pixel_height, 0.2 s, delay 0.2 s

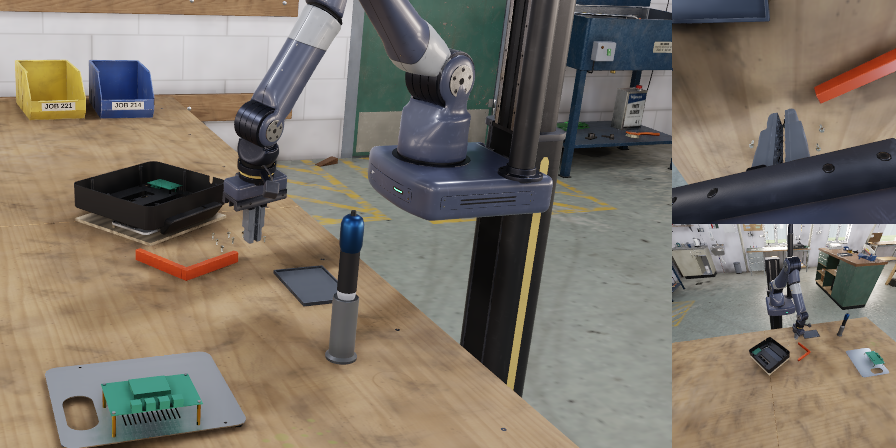R -109 620 1656, -2 99 16, -77 8 -63, 6. Base. Camera 664, 3 33 94, 100 -8 0

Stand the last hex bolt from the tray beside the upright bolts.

R241238027505504516498
